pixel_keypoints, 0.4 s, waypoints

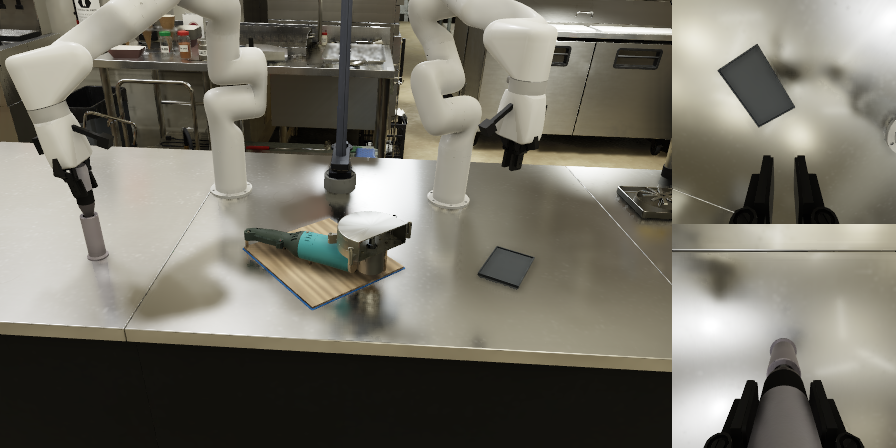R -565 -92 1139, 20 87 45, -5 47 -88, 38. L 399 -149 1154, -2 88 48, -46 -44 78, 15. Camera 674, 3 -88 -48

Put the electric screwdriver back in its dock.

R225367504250439489246445519 L685322500
